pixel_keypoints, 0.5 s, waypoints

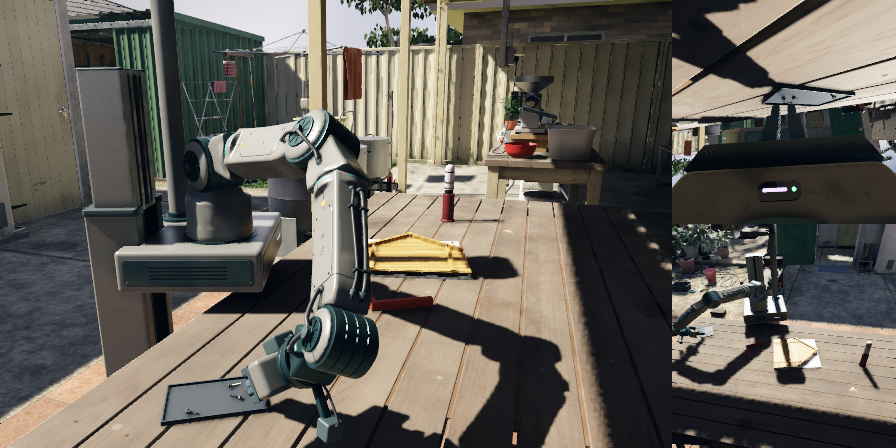R -110 230 754, -52 43 74, -75 17 -63, 10. Base. Camera 451, -1 -97 -25

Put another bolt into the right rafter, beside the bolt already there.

R446718526423738527405748530 B500500500
